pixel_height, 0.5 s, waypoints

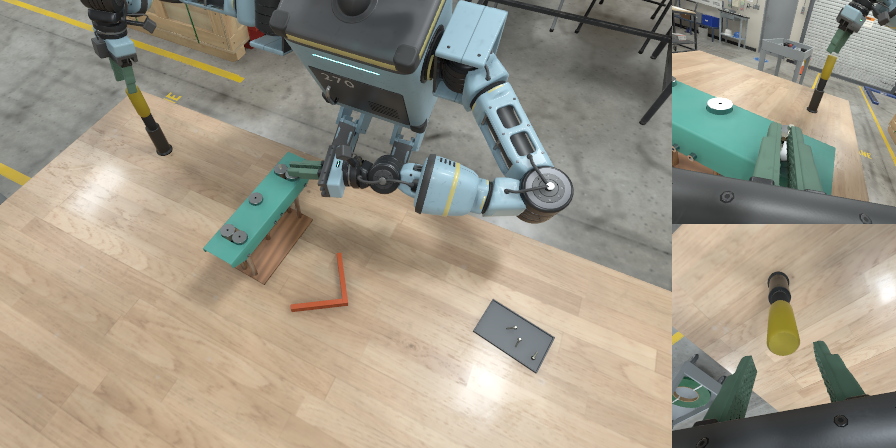R -543 653 854, -16 98 -15, 68 0 -74, 58. L -109 702 603, -96 15 22, 22 -1 98, 8. Base. Camera 901, -2 84 54, 100 2 0

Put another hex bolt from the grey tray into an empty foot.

R124081249 L294169196502500500492 B500500500
